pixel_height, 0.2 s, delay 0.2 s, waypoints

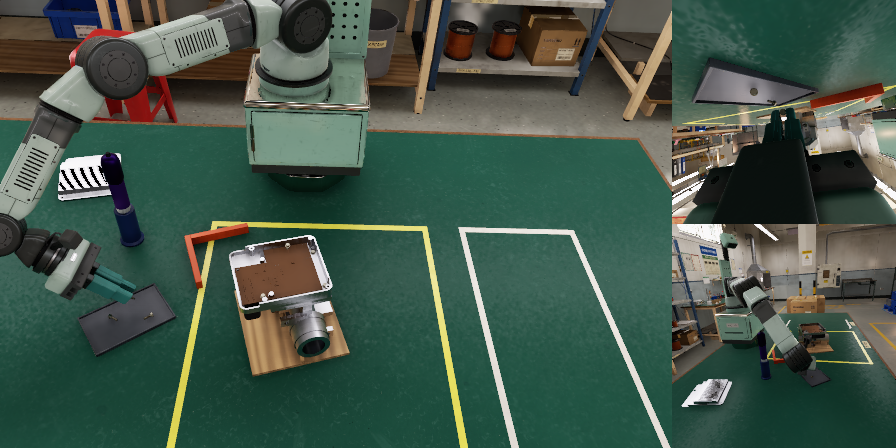R -343 822 650, 79 61 -5, 5 1 100, 8. Camera 869, 3 70 72, 100 -5 0

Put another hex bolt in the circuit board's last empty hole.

R131271116473482509498
